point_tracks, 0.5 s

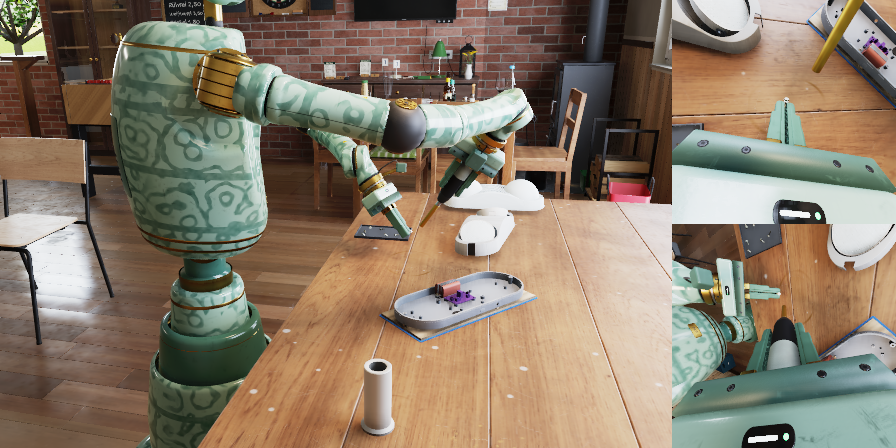R 258 -84 1278, -45 69 56, 86 51 6, 30. L 167 19 1399, 56 82 -6, -46 25 -85, 2. Base. Camera 542, -2 -95 -32
0: (482.7, 143.5, 1.210)
1: (441.3, 179.4, 1.276)
2: (460.3, 190.8, 1.279)
10: (375.6, 190.3, 1.407)
11: (402.0, 231.9, 1.390)
12: (405.2, 229.5, 1.409)
base: (0.000, 0.000, 0.000)

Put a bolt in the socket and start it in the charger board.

0: (480.5, 146.9, 1.220)
1: (444.5, 185.3, 1.287)
2: (452.0, 189.8, 1.289)
10: (375.7, 194.7, 1.402)
11: (402.5, 235.9, 1.380)
12: (406.3, 233.5, 1.396)
base: (0.000, 0.000, 0.001)
